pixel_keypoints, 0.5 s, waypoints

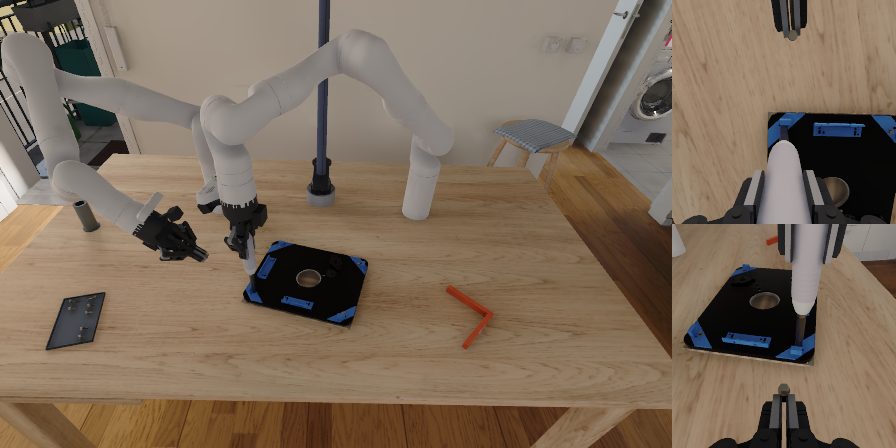R -348 74 927, 76 54 36, -10 64 -76, 3. L -208 50 858, -4 76 65, 23 -62 75, 30. Camera 783, 4 -77 -64

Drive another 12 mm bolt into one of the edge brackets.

R317504500362540497361546503 L405473507413530493409538519
